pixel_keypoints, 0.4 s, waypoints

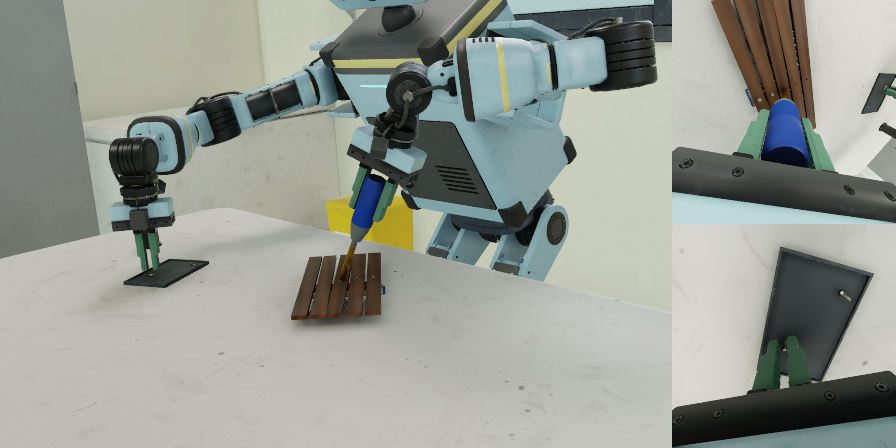R -356 75 1568, 9 97 24, 100 -9 2, 10. L 51 -27 1323, -29 85 44, -81 -46 37, 36. Base. Camera 453, -8 -97 -24

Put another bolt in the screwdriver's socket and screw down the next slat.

R306466500305558500323556500 L555371498527466493537474503 B500500500
